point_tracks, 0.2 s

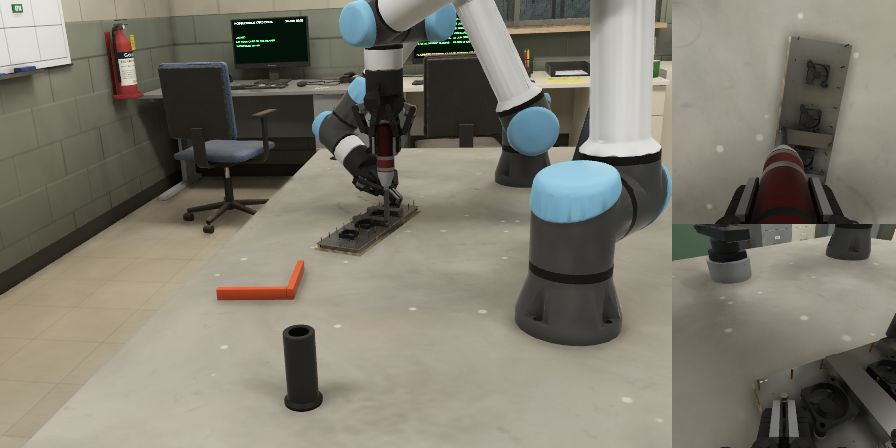R 134 -67 1572, 57 66 -49, -77 23 -59, 2. L 101 -166 1370, 4 95 32, -93 -8 35, 36. Camera 463, -5 -95 -31
0: (361.6, 163.3, 1.631)
1: (395.2, 193.5, 1.579)
2: (388.5, 195.4, 1.566)
10: (383.2, 82.6, 1.332)
11: (371.1, 141.5, 1.380)
12: (397.5, 142.5, 1.360)

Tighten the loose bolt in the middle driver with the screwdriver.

0: (361.7, 163.6, 1.631)
1: (395.1, 193.9, 1.578)
2: (388.8, 195.7, 1.566)
10: (383.2, 83.1, 1.333)
11: (373.8, 142.1, 1.378)
12: (395.6, 142.7, 1.362)
